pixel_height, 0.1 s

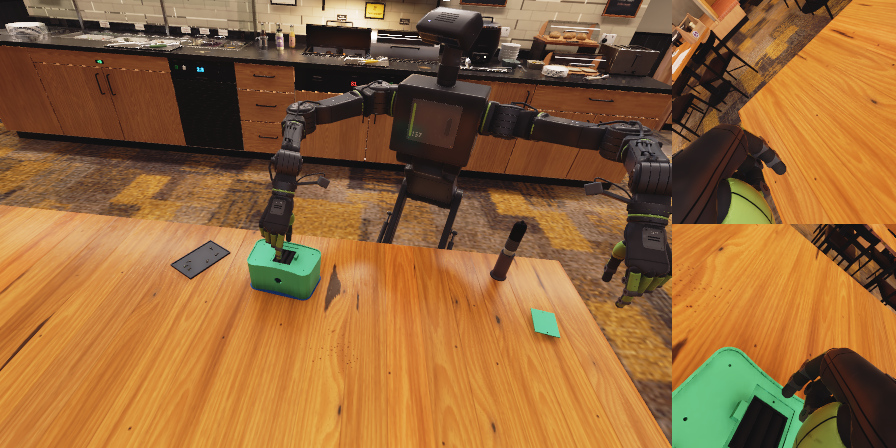R -113 618 728, 1 100 5, -23 5 -97, 37, tips 15 11 124, 15 83 125, 6 44 70, -10 41 63, -22 39 57. L 581 496 488, 0 100 0, 24 0 97, 37, tips 15 -11 124, 15 -82 125, 6 -43 74, -10 -40 66, -22 -39 59. Base. Camera 748, 3 59 80, 100 -5 0

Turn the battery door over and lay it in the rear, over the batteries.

R283246129500500500499t500500500i500500500m500500503r500500502l500500501 L613288252500500500501t500501500i500501500m500500500r500500499l500500500 B500500500
